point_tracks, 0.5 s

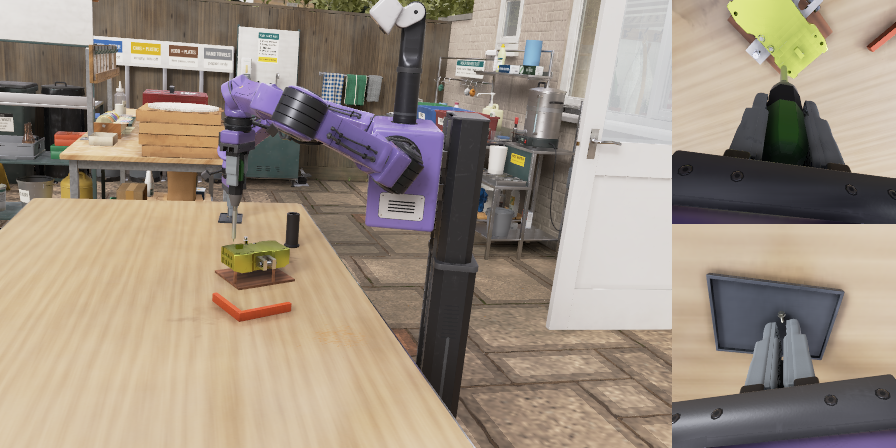R -357 -43 2172, -3 96 27, -41 -26 88, 8. L -247 -111 1565, -8 96 25, -32 21 -92, 32. Base. Camera 1320, 7 -96 -25
0: (231.0, 176.4, 2.139)
1: (232.7, 211.6, 2.160)
2: (230.5, 209.6, 2.184)
10: (237.4, 130.0, 1.535)
11: (230.5, 180.0, 1.541)
12: (240.3, 176.8, 1.589)
base: (0.000, 0.000, 0.000)

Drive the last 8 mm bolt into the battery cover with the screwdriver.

0: (230.8, 179.2, 2.142)
1: (232.5, 214.3, 2.162)
2: (230.3, 212.3, 2.187)
10: (237.6, 129.6, 1.534)
11: (231.2, 179.3, 1.543)
12: (239.9, 176.6, 1.586)
